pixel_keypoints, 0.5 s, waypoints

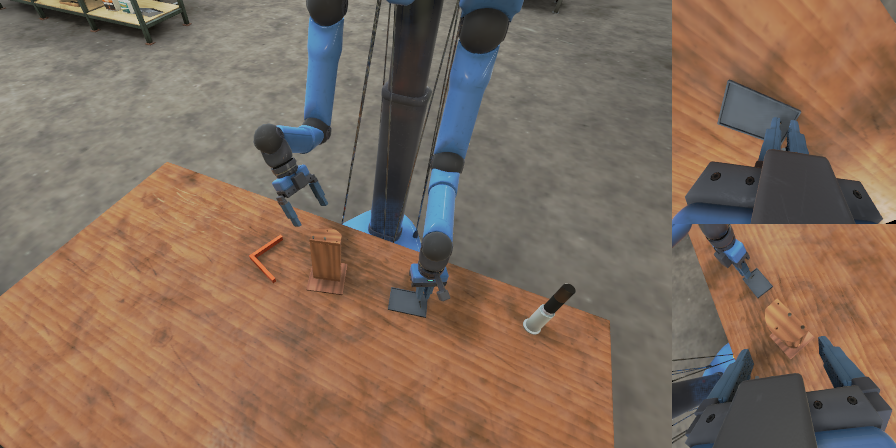R -73 -34 964, 44 82 35, -67 57 -47, 94. L 260 207 1034, 3 67 74, 100 -3 -1, 13. Base. Camera 1724, -1 -65 -76

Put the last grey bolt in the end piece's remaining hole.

R452424500 L588576519588609518577610518 B500500500
